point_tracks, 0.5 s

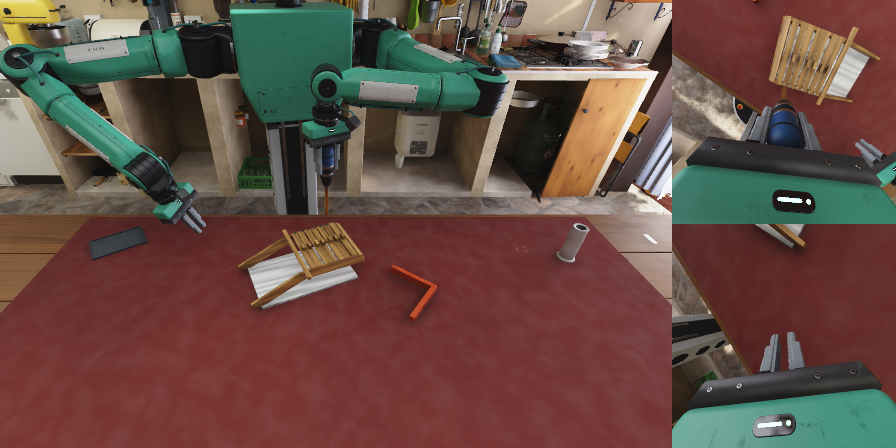R -387 7 999, 35 64 68, -35 76 -54, 12. L -24 -148 916, -2 80 60, -85 30 -42, 36. Base. Camera 700, 1 -80 -60
0: (169.2, 195.8, 0.917)
1: (200.8, 221.2, 1.008)
2: (194.5, 229.8, 0.991)
10: (325.7, 120.6, 0.844)
11: (316.1, 168.4, 0.904)
12: (335.0, 163.3, 0.928)
base: (0.000, 0.000, 0.000)

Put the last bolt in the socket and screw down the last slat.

0: (132.2, 193.5, 0.936)
1: (162.2, 222.0, 1.024)
2: (152.9, 229.1, 1.009)
10: (325.8, 120.2, 0.843)
11: (317.9, 167.6, 0.905)
12: (333.4, 163.5, 0.925)
